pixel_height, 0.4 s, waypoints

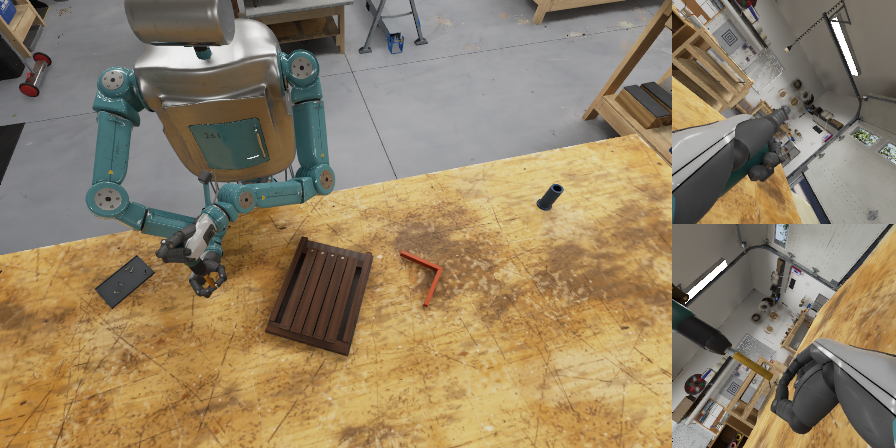R -323 826 340, 74 -23 -63, -64 2 -76, 0, tips 18 39 106, 20 51 108, 7 44 69. L -391 599 324, -93 -8 -35, -35 6 93, 0, tips 65 -95 80, 22 -32 68, 5 -28 64. Base. Camera 961, -2 84 54, 100 3 0

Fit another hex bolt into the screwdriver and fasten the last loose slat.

R215289138500496500500t500506497i500495498m500500496 L147252363500500499500t500499500i501497495m500494493
